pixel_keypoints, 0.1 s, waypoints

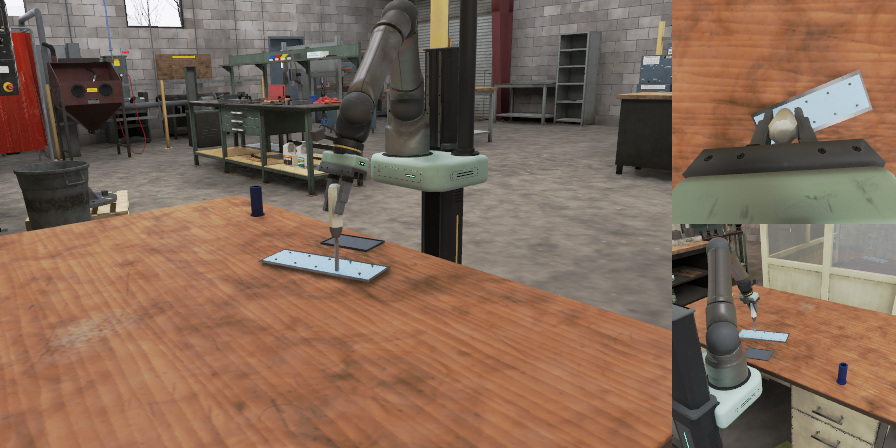R -5 -36 1249, -23 97 4, -64 -18 74, 30. Base. Camera 1209, -3 -97 -26

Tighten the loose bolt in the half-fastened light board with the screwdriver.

R509389498500468507494466490 B500500500
